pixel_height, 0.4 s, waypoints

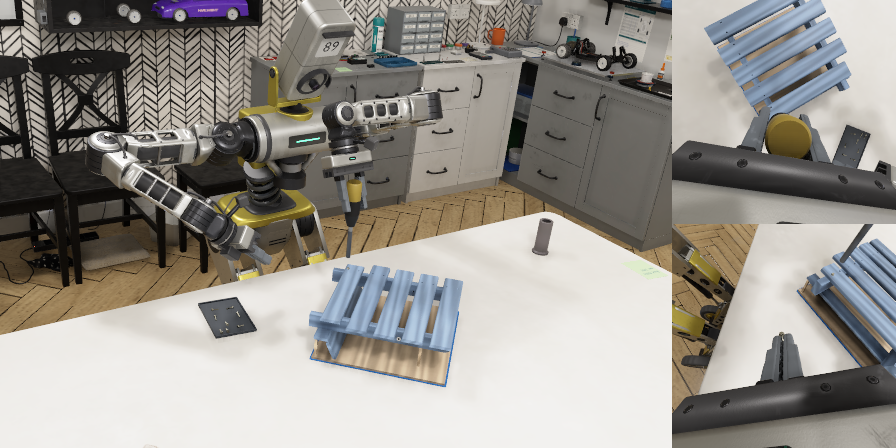R -108 829 1547, 68 65 35, 68 -39 -62, 2. L 93 681 1559, 24 91 -34, -83 1 -56, 36. Base. Camera 944, 3 42 90, 100 -7 0

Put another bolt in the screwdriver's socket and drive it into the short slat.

R293246144565510473499 L343193288500520500490 B500500500
